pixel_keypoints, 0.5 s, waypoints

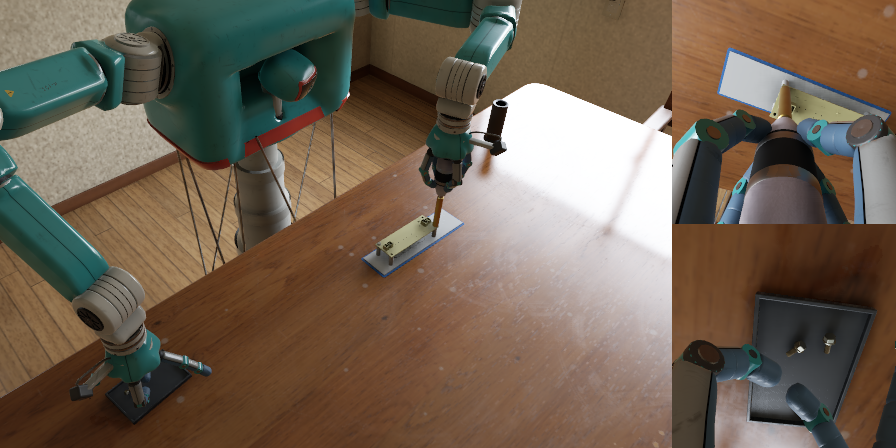R -301 259 886, 0 74 68, -22 -66 72, 10, tips 0 -12 111, 96 0 109, 0 12 111, -96 0 108. L 207 -84 1078, -1 72 69, 29 66 -69, 26, tips 0 21 121, 20 0 122, 0 -19 122, -19 0 122. Base. Camera 816, 1 -74 -67

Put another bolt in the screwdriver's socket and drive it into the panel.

R292674500t500500500i499500500m500500500r500500500 L615360503608445508602430498t500475484i458506460m500537468r541508462 B500500500
